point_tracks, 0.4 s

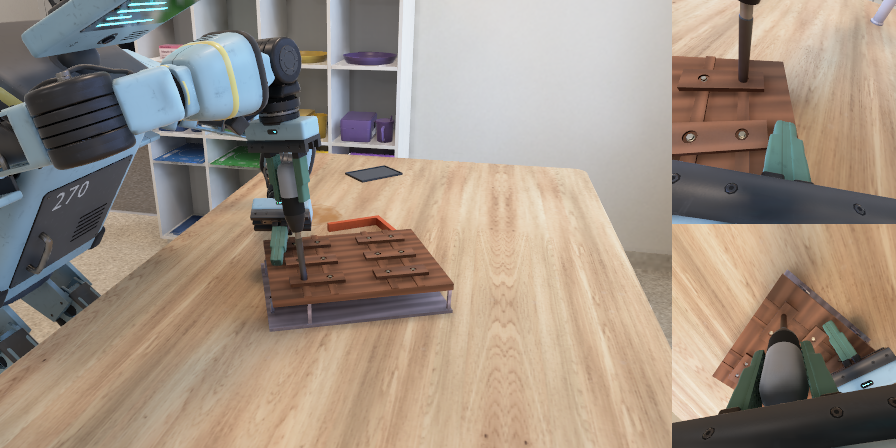R -72 -50 937, 13 93 33, -86 -6 50, 36. L -108 61 1053, -5 82 -57, -100 0 9, 0. Base. Camera 1286, -1 -93 -38
0: (279.0, 118.9, 0.897)
1: (305.0, 192.9, 0.923)
2: (276.6, 191.6, 0.951)
10: (282.4, 203.8, 1.121)
11: (270.5, 256.6, 1.053)
12: (281.3, 256.6, 1.052)
base: (0.000, 0.000, 0.000)

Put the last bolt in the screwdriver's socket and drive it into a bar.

0: (279.6, 121.1, 0.898)
1: (297.2, 194.4, 0.932)
2: (287.1, 194.1, 0.942)
10: (283.1, 214.7, 1.127)
11: (271.1, 269.7, 1.066)
12: (281.8, 270.0, 1.065)
